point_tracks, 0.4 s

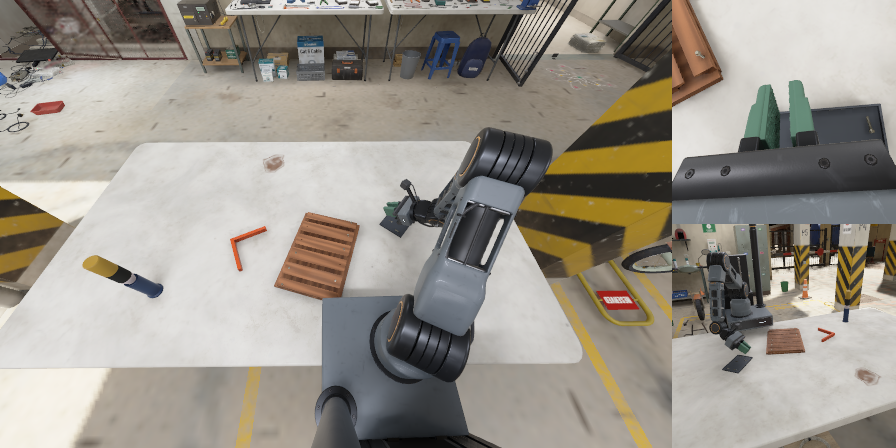R 198 -56 828, -64 -12 76, 60 -70 40, 13. Base. Camera 733, 0 -55 -83
0: (418.6, 210.3, 0.737)
1: (386.3, 211.0, 0.821)
2: (390.8, 205.0, 0.834)
base: (0.000, 0.000, 0.000)

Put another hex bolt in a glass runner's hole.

0: (421.6, 220.8, 0.761)
1: (389.9, 218.8, 0.844)
2: (394.6, 213.4, 0.858)
